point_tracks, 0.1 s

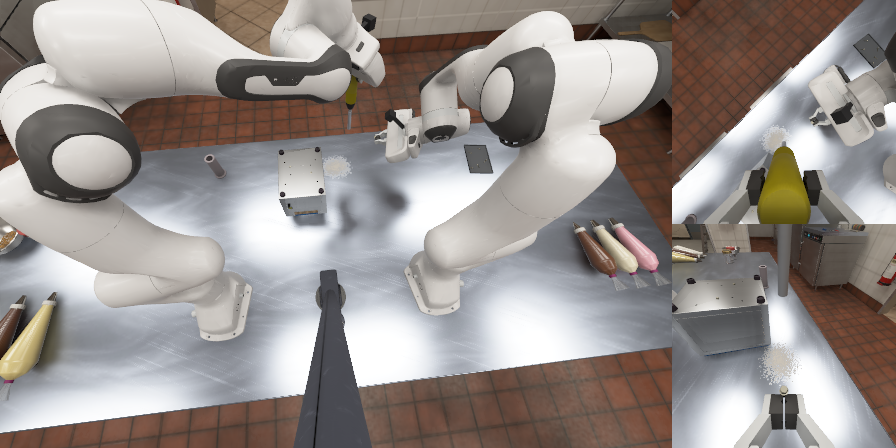R 151 -302 892, -90 4 44, 13 -92 36, 2. L 46 -407 680, 29 2 96, 78 58 -24, 32. Camera 889, 0 -39 -92
0: (412.2, 131.1, 0.839)
1: (377.2, 140.5, 0.888)
2: (377.6, 135.6, 0.896)
10: (340.1, 41.4, 0.565)
11: (359.7, 77.1, 0.674)
12: (344.4, 68.7, 0.686)

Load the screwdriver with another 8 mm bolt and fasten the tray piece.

0: (399.6, 131.3, 0.839)
1: (364.2, 137.7, 0.877)
2: (364.8, 133.3, 0.885)
10: (340.1, 41.0, 0.564)
11: (354.9, 74.2, 0.677)
12: (349.1, 71.0, 0.682)
